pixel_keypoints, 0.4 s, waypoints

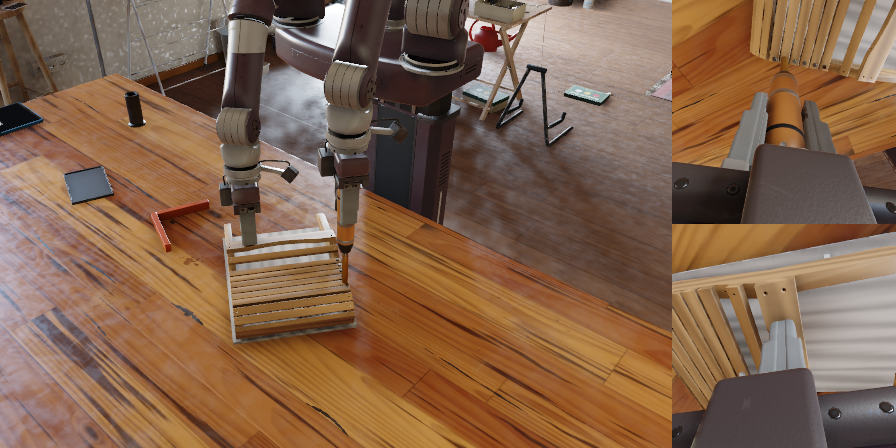R -167 27 1225, 2 89 45, -19 -44 88, 0. L 17 -23 1067, -2 81 58, -20 -57 80, 30. Base. Camera 825, 0 -81 -58

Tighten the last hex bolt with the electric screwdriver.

R407436502413526500413517504 L511387502507471498511491506 B500500500
